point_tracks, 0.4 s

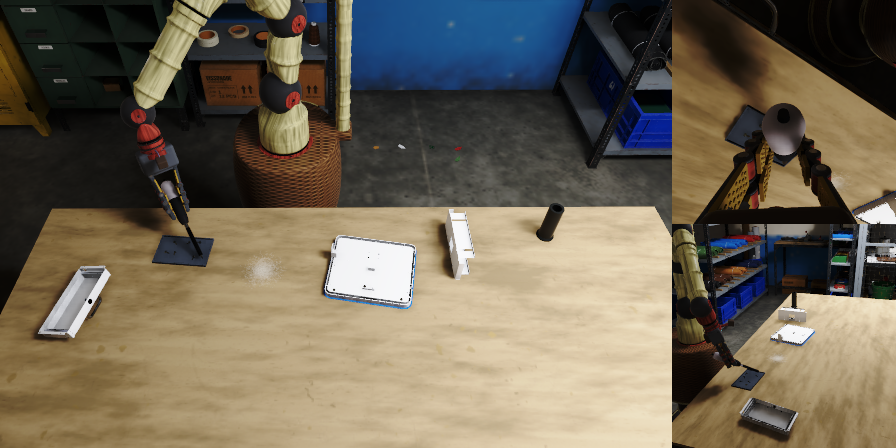R -433 -45 1427, 19 83 52, 84 -42 36, 29. Base. Camera 1893, 0 -66 -75
0: (160.5, 167.7, 1.364)
1: (168.1, 210.3, 1.418)
2: (184.9, 203.1, 1.436)
base: (0.000, 0.000, 0.000)

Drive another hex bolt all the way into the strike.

0: (159.0, 166.1, 1.355)
1: (172.1, 206.9, 1.414)
2: (178.9, 203.8, 1.421)
